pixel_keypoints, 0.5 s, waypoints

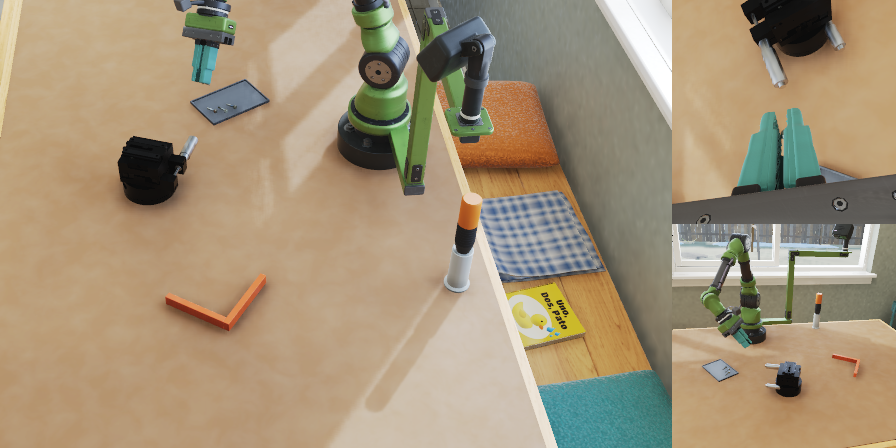R -272 -298 1992, -18 98 9, -89 -20 40, 8. Camera 1354, 4 -71 -70

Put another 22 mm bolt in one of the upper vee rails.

R345255479335330448325328444
